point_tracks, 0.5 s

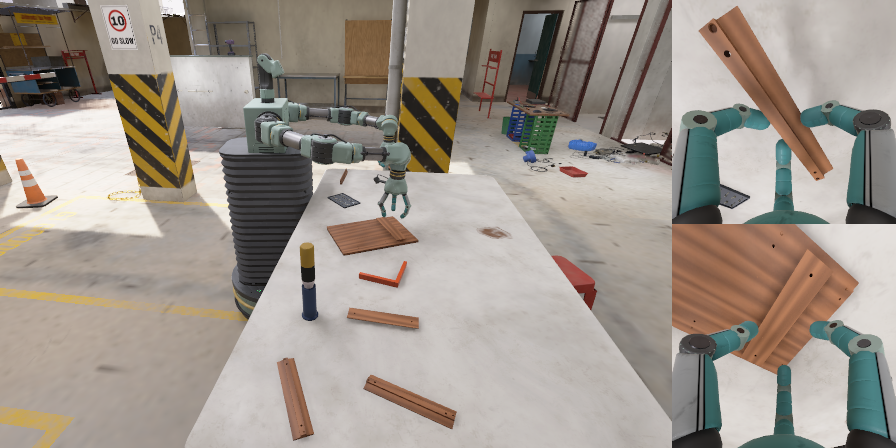R 231 -48 1406, -2 88 48, 93 -16 33, 64, tips 0 -40 147, 34 20 147, -35 20 147. L 281 -306 1915, 2 88 48, 95 -17 27, 34, tips 0 28 132, 20 -12 132, -21 -12 132. Base. Camera 702, 0 -88 -47
0: (395.4, 183.3, 1.349)
1: (383.1, 212.6, 1.392)
2: (401.4, 209.6, 1.420)
3: (0.000, -0.040, 0.147)
4: (0.034, 0.020, 0.147)
5: (-0.035, 0.020, 0.147)
10: (387.4, 145.7, 1.858)
11: (390.8, 166.6, 1.923)
12: (381.8, 167.8, 1.908)
13: (0.000, 0.028, 0.132)
14: (0.020, -0.012, 0.132)
15: (-0.021, -0.012, 0.132)
base: (0.000, 0.000, 0.000)

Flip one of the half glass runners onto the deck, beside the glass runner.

0: (384.7, 182.0, 1.366)
1: (381.0, 208.4, 1.433)
2: (383.1, 204.7, 1.453)
3: (0.000, -0.014, 0.139)
4: (0.004, 0.002, 0.134)
5: (-0.004, 0.002, 0.135)
10: (381.1, 146.1, 1.844)
11: (385.1, 167.6, 1.903)
12: (375.7, 168.2, 1.898)
13: (0.000, 0.026, 0.132)
14: (0.020, -0.011, 0.132)
15: (-0.021, -0.011, 0.131)
